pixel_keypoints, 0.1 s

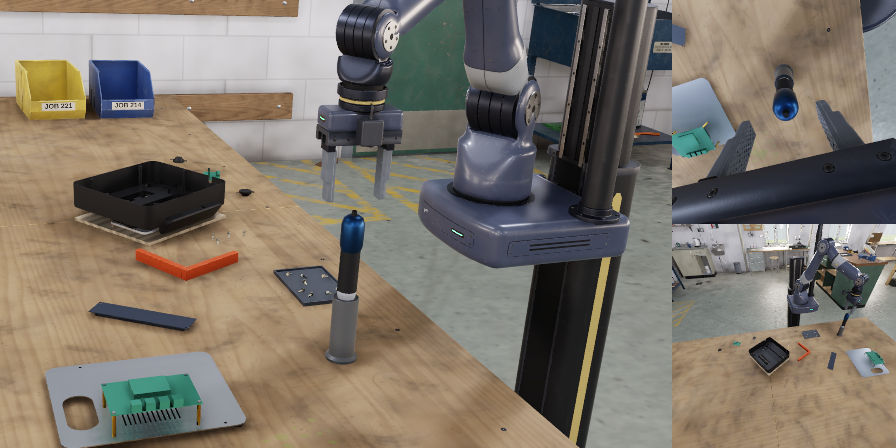R 26 -47 1341, -7 94 34, 92 -6 38, 69. Base. Camera 664, 8 -94 -33

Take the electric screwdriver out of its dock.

R526326497490453496547448497 B500500500
